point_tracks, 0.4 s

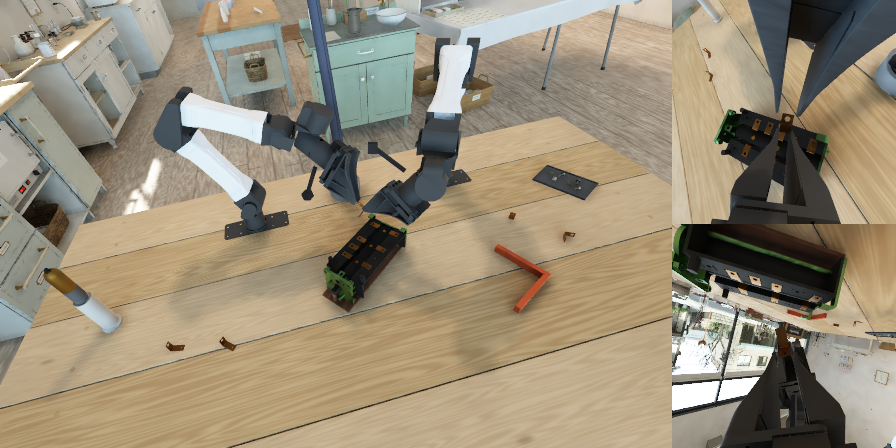R 43 -61 784, 76 62 -16, 44 -33 83, 22. L 77 -42 774, -59 58 55, 46 -32 83, 13. Camera 682, -11 -70 -70
0: (315.4, 168.5, 0.804)
1: (349.1, 200.3, 0.767)
2: (356.1, 195.7, 0.802)
10: (402.6, 172.0, 0.708)
11: (369.7, 203.8, 0.788)
12: (364.4, 207.5, 0.761)

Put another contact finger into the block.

0: (310.0, 170.6, 0.776)
1: (340.4, 208.3, 0.742)
2: (348.3, 204.0, 0.782)
10: (402.6, 171.9, 0.708)
11: (369.6, 203.8, 0.787)
12: (364.5, 207.4, 0.761)
